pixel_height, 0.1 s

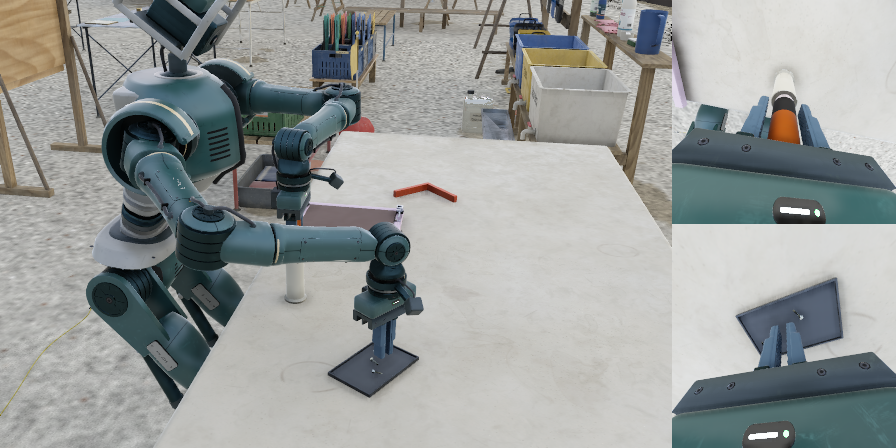R 90 697 1013, 0 100 0, -74 0 -67, 9. L -81 603 1260, 0 100 0, -15 0 -99, 42. Base. Camera 738, 0 41 91, 100 -1 0

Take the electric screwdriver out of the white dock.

R382348042500500500501 L294241134500500500500
